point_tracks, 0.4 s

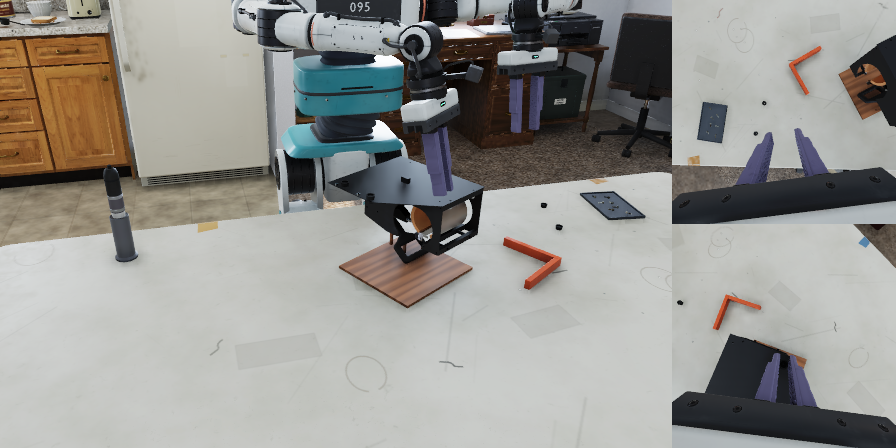R 195 -68 1065, 20 92 33, -58 38 -72, 16. L 431 -224 1326, 7 94 32, -92 19 -35, 40. Base. Camera 659, 0 -88 -47
0: (432.1, 121.6, 1.026)
1: (446.0, 182.6, 1.078)
2: (437.2, 189.2, 1.052)
10: (526.2, 70.4, 1.287)
11: (513.6, 126.3, 1.315)
12: (534.7, 122.9, 1.336)
base: (0.000, 0.000, 0.000)

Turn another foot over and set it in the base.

0: (432.1, 128.0, 1.032)
1: (445.3, 188.8, 1.083)
2: (437.8, 194.6, 1.060)
10: (526.1, 70.3, 1.287)
11: (513.5, 126.2, 1.315)
12: (534.6, 122.9, 1.336)
